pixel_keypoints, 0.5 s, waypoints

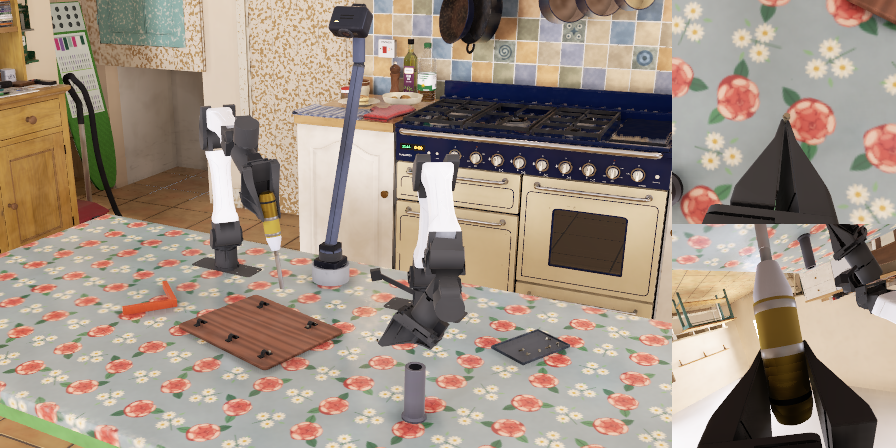R -146 -19 1817, 40 60 -69, 91 -21 34, 36. L 99 243 1706, -49 82 30, 40 -10 91, 1. Camera 1600, -1 -95 -32

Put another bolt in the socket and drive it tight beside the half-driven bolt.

R416440500424489501443483499 L515600525482639539477642544
